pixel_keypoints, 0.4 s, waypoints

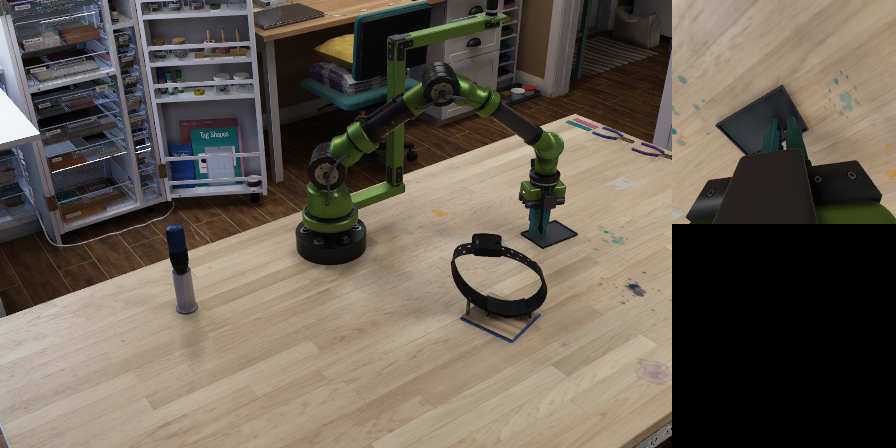R 488 10 1844, 2 86 52, -98 11 -14, 11. Camera 1757, -3 -86 -52

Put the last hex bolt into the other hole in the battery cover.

R704445503705509502692511503
